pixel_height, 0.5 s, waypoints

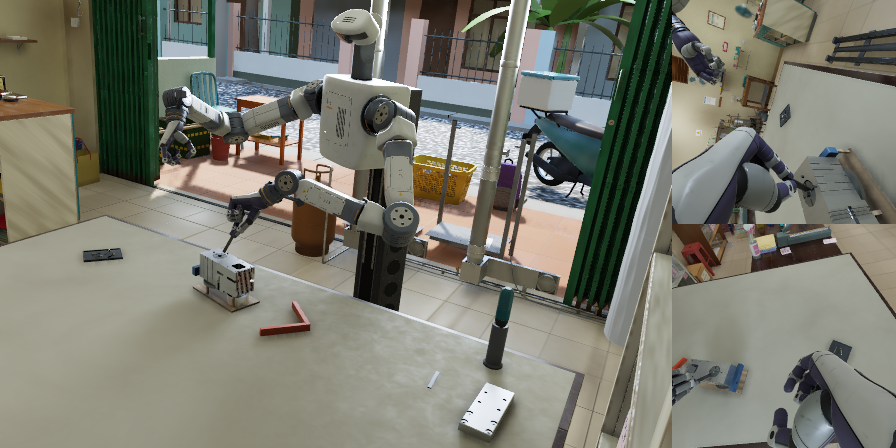R -427 467 1755, 63 73 -27, -70 39 -59, 11, tips 18 28 106, 18 65 107, 7 44 74, -10 40 66, -22 39 59. L -239 603 1551, -41 84 -36, 75 8 -66, 0, tips 15 -38 124, 17 -51 125, 6 -45 63, -10 -43 56, -22 -42 51. Base. Camera 778, 3 34 94, 100 -9 0

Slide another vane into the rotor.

R184162310500500500501t500500500i500500500m500500500r500500500l500500500 L233232171t502486495i501507498m500500500r500500500l500500500 B500500500
